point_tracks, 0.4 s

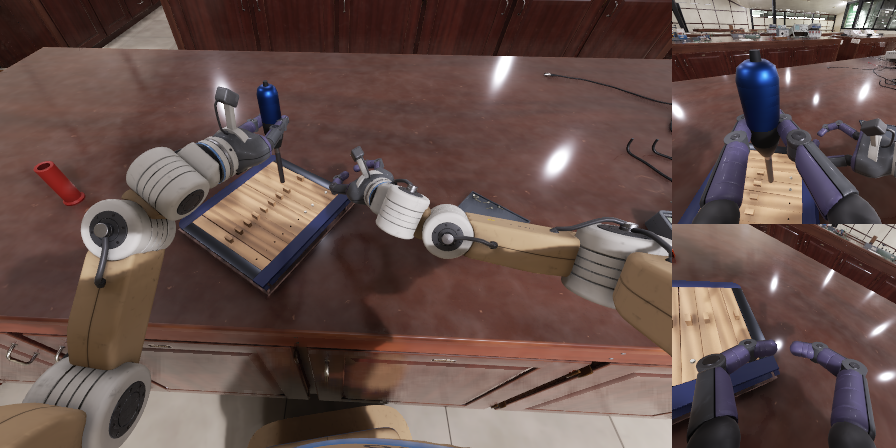R 31 -119 664, -30 -43 85, 87 -49 7, 13, tips 0 -15 130, 0 14 131. L -89 -177 523, 47 -55 69, 88 33 -34, 13, tips 0 -9 150, 0 -39 157. Base. Head -8 50. Camera 544, 0 -64 -77
0: (370.9, 186.9, 0.561)
1: (342.5, 172.9, 0.662)
2: (355.2, 165.9, 0.665)
3: (0.000, -0.015, 0.130)
4: (0.000, 0.014, 0.131)
10: (235.9, 147.7, 0.440)
11: (291.8, 124.2, 0.518)
12: (276.3, 120.2, 0.529)
13: (0.000, -0.009, 0.150)
14: (0.000, -0.039, 0.157)
base: (0.000, 0.000, 0.000)
head: (-0.138, 0.874)

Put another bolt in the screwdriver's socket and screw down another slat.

0: (393.1, 157.3, 0.573)
1: (373.5, 147.3, 0.682)
2: (386.1, 139.7, 0.677)
10: (225.3, 140.4, 0.433)
11: (282.3, 117.7, 0.511)
12: (273.1, 115.1, 0.518)
13: (0.003, -0.058, 0.108)
14: (-0.004, 0.025, 0.140)
head: (-0.137, 0.874)
